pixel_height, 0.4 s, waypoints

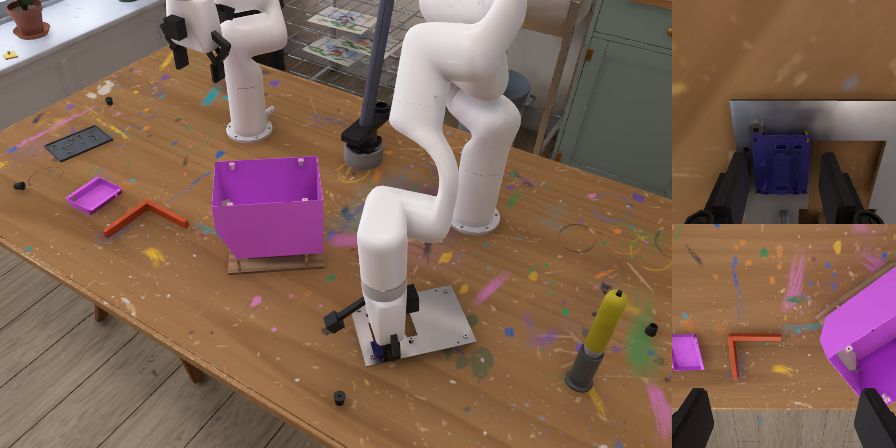R -268 576 1116, 0 100 0, 84 0 -55, 89. L 99 896 695, 10 99 2, -19 0 98, 48. Camera 928, 0 66 75, 100 -1 0

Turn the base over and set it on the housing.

L386339032500500500460
